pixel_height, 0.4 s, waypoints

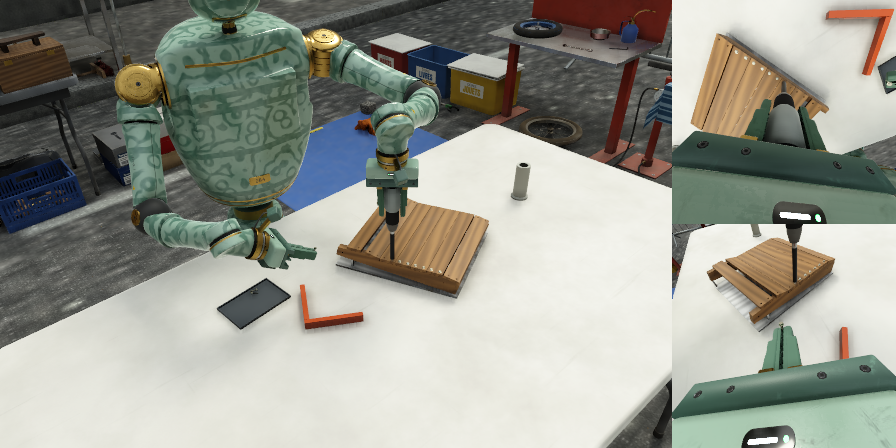R -106 771 1002, 79 51 35, 45 -9 -89, 2. L 86 694 1048, 0 100 0, -99 0 12, 36. Base. Camera 893, -3 57 82, 100 6 0

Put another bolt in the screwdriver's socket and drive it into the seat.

R333242141526504465498 L391211195500500500490
